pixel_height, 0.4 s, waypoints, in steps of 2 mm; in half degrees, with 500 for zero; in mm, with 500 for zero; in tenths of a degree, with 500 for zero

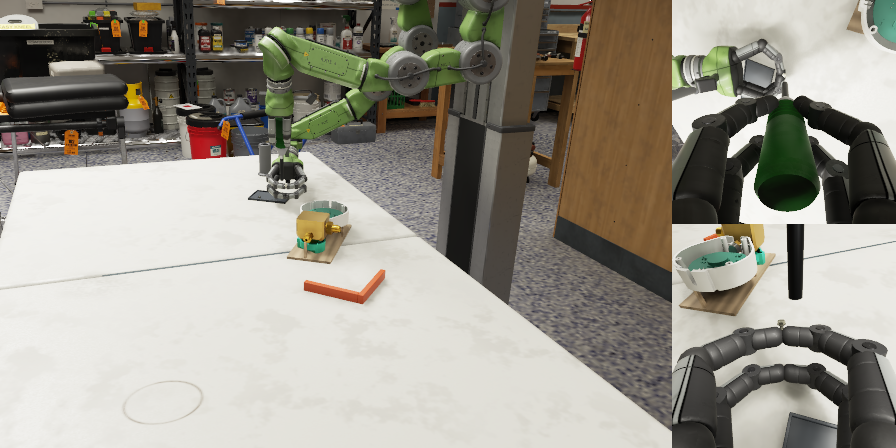R -123 549 1615, 2 40 -92, -100 0 -2, 0, tips 18 -7 130, 18 5 130, -18 5 129, -18 -6 130. L -132 382 1558, -1 94 34, 2 34 -94, 12, tips 19 15 145, 18 -13 146, -18 -4 144, -18 6 146. Base. Camera 1355, 1 37 93, 100 -3 0

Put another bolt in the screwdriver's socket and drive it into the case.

R285193403498500500500t500503498i500494496m500495497r500506497 L280138487500500500488t498485494i508526487m500522487r500474484 B500500500
